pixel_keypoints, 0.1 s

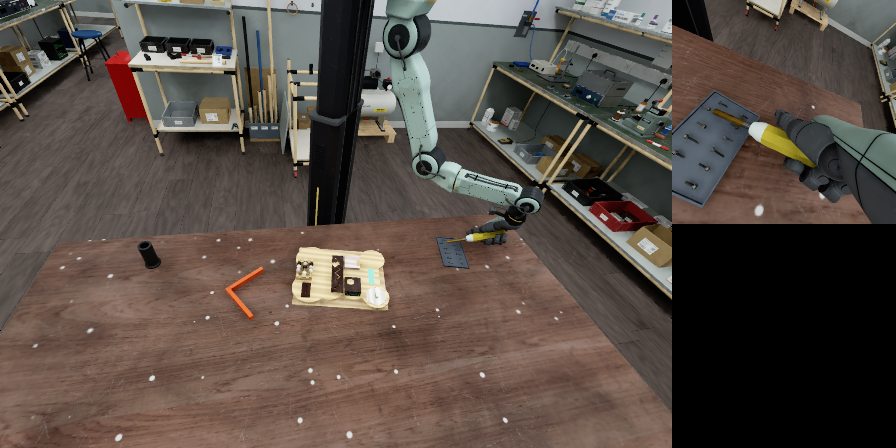R 571 105 1157, -18 94 28, 10 -26 96, 0, tips 79 115 95, 28 44 91, 7 39 71, -14 37 61. Base. Camera 1592, 9 -73 -68

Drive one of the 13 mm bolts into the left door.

R660495494650540504648536503t500499501i500500496m499503498r498504498 B500500500
